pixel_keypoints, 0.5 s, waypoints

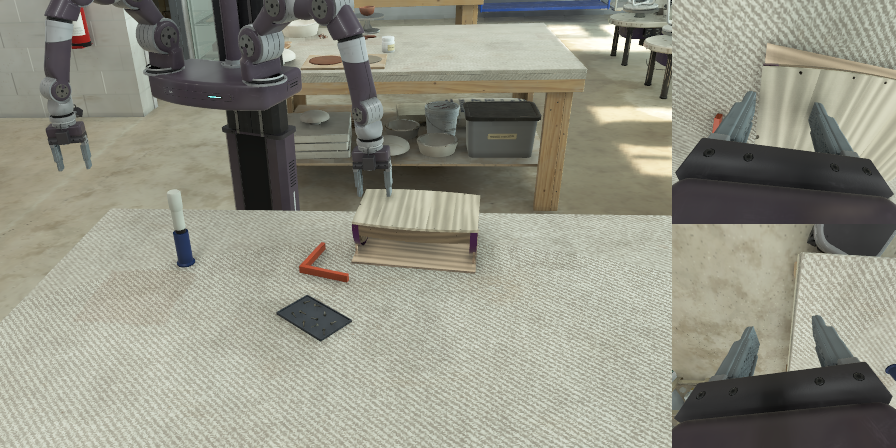R -760 -172 1819, 4 89 46, 99 -9 9, 68. L 104 -90 1692, 11 89 45, 97 1 -25, 68. Base. Camera 841, -4 -88 -46

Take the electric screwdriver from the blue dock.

R230352500224412500255409500 L512361475529429473498422481 B500500500
